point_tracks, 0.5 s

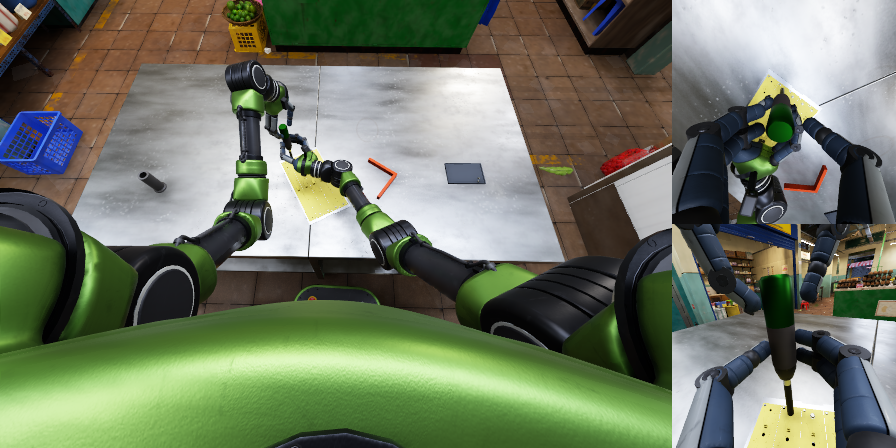R -174 -298 856, -61 -74 28, 79 -57 22, 23, tips 0 -21 145, 12 19 146, -12 19 146. L -179 -328 804, 0 36 93, 54 -78 30, 42, tips 0 30 145, 12 -28 147, -12 -29 146. Base. Camera 1577, 0 -36 -93
0: (306.2, 163.4, 0.822)
1: (282.3, 144.1, 0.851)
2: (292.2, 138.3, 0.860)
3: (0.000, -0.021, 0.145)
4: (0.012, 0.019, 0.146)
5: (-0.012, 0.019, 0.146)
10: (274.2, 97.0, 0.692)
11: (288.1, 121.2, 0.813)
12: (277.1, 133.1, 0.795)
13: (0.000, 0.030, 0.145)
14: (0.012, -0.028, 0.147)
15: (-0.012, -0.029, 0.146)
base: (0.000, 0.000, 0.000)

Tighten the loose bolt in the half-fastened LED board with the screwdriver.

0: (302.8, 165.9, 0.821)
1: (280.9, 145.8, 0.853)
2: (287.2, 141.3, 0.856)
3: (0.000, -0.001, 0.138)
4: (0.012, 0.001, 0.139)
5: (-0.012, 0.003, 0.140)
10: (269.1, 81.2, 0.640)
11: (285.6, 107.3, 0.763)
12: (272.4, 121.9, 0.744)
13: (0.000, 0.034, 0.145)
14: (0.012, -0.033, 0.147)
15: (-0.012, -0.033, 0.146)
